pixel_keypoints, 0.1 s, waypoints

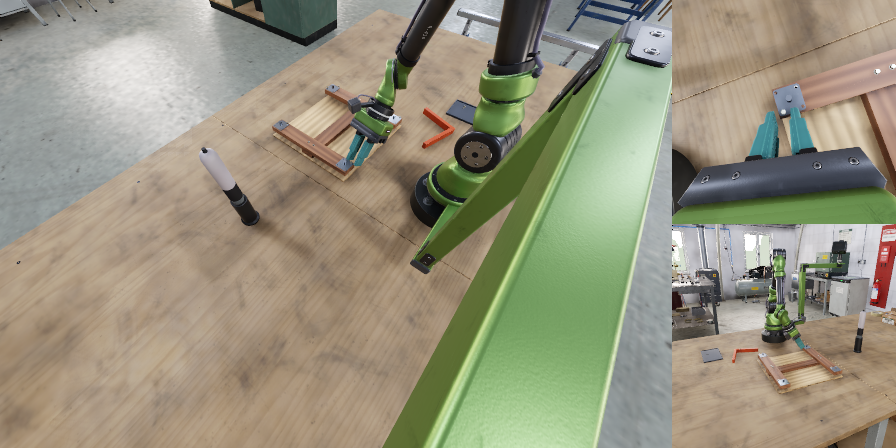R 55 -186 644, -39 71 59, -67 -65 34, 20. Camera 527, 0 -47 -88

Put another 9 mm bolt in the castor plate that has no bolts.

R540332488522400492514391488
